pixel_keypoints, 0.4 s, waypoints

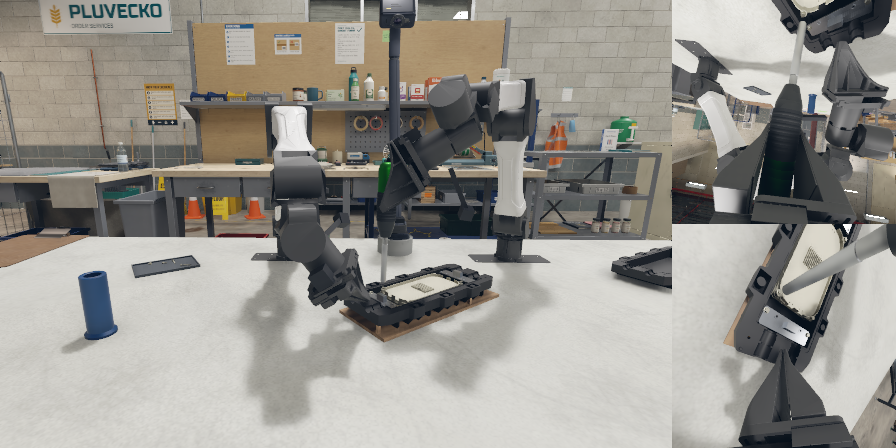R 50 123 627, 58 78 23, 80 -50 -34, 2. L 93 -34 662, -84 49 25, -18 19 -97, 35. Camera 312, 0 -98 -22

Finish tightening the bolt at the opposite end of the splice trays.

R487525500522609501534599498 L610413501550467507550463492
